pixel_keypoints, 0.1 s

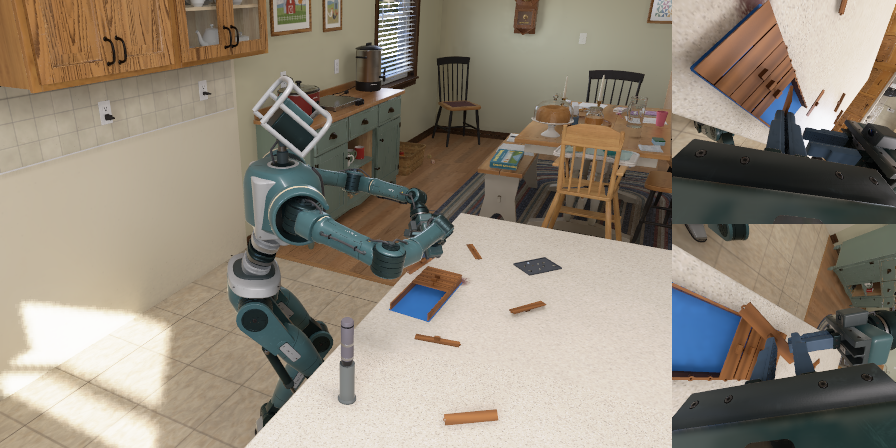R 294 90 1924, -14 38 91, -16 -92 36, 21. L 317 95 1985, 12 92 -37, 14 -38 -91, 2. Base. Camera 985, 0 -92 -39

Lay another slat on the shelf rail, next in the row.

R596521500587549500584532499 L585492501590539503589540498 B500500500
